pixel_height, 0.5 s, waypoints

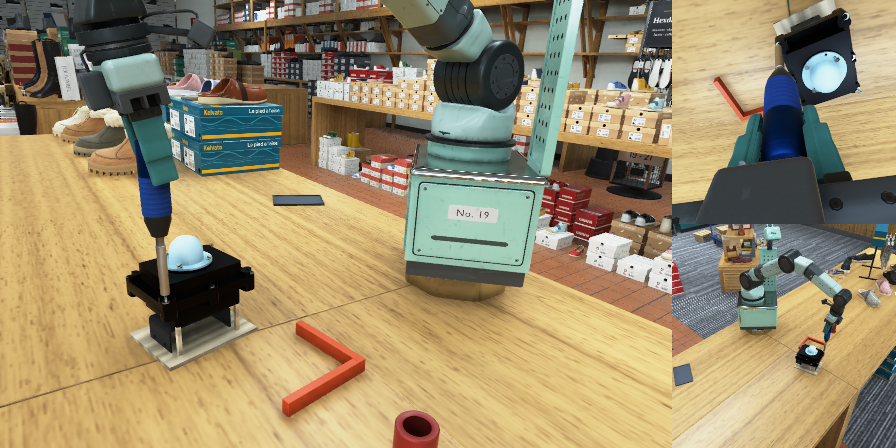R -200 120 529, 18 98 13, -57 0 82, 34. Camera 389, 1 32 95, 100 -4 0

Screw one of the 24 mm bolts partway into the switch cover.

R157168268500511500490
